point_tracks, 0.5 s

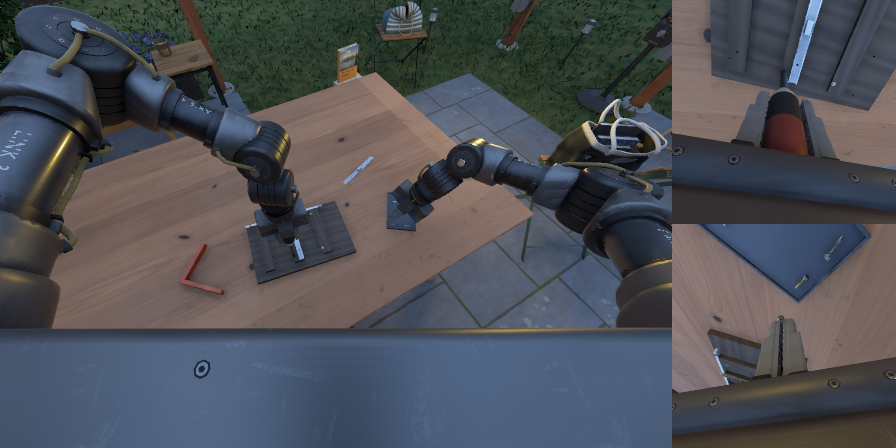R 176 -26 800, -39 40 83, 63 77 -8, 2. L -125 33 673, -1 50 86, 94 -29 18, 32. Base. Head 0 60. Camera 750, 0 -50 -87
0: (417.1, 195.6, 0.700)
1: (389.6, 211.9, 0.801)
2: (394.1, 217.3, 0.799)
10: (279.2, 210.8, 0.569)
11: (296.8, 232.9, 0.677)
12: (277.5, 238.8, 0.668)
base: (0.000, 0.000, 0.000)
head: (-0.001, 1.048)

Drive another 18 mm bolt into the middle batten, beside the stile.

0: (424.9, 206.5, 0.683)
1: (388.2, 218.9, 0.768)
2: (392.6, 222.4, 0.776)
10: (279.3, 212.2, 0.572)
11: (293.1, 235.1, 0.679)
12: (281.8, 238.6, 0.673)
head: (0.001, 1.046)
